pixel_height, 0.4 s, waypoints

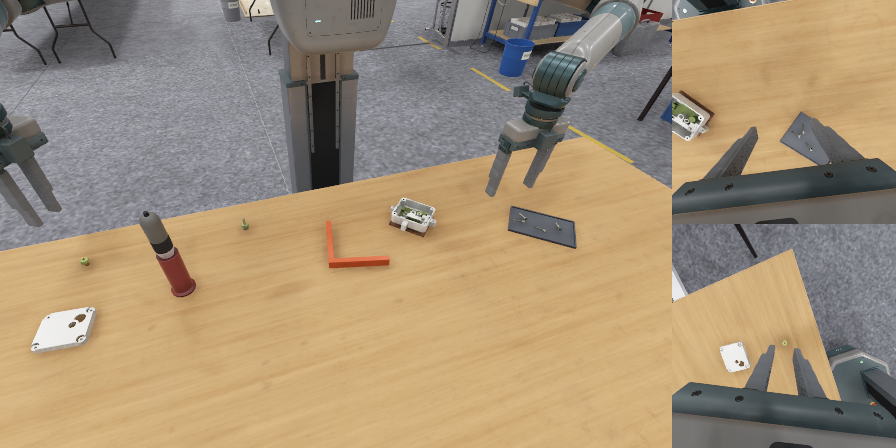R -555 439 493, -3 100 -4, 19 4 98, 34. L 418 501 664, 0 100 0, 95 0 31, 98. Base. Camera 589, 0 69 73, 100 0 0

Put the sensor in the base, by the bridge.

R066245057503513496500 L510184088 B500500500
